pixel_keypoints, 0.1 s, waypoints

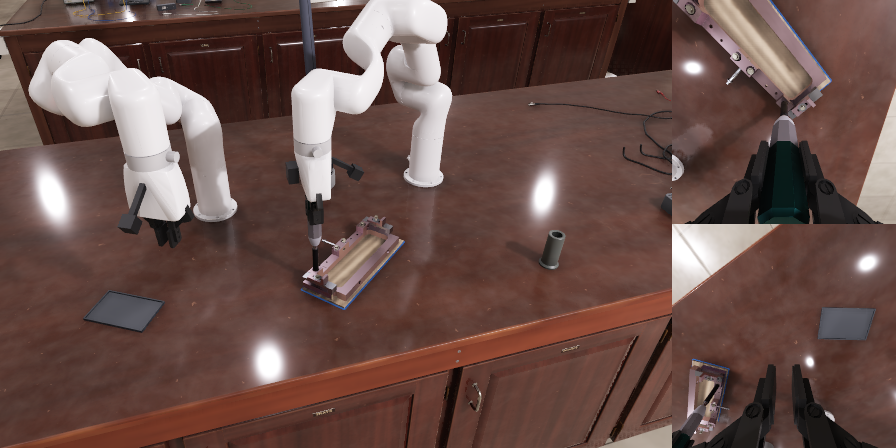R -315 16 964, 1 82 58, -97 -13 20, 16. L -47 -31 1129, 0 81 58, 24 56 -79, 29. Camera 839, 0 -82 -58

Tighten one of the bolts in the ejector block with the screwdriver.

R319428500341513500324509499 L482386501484463511482456490
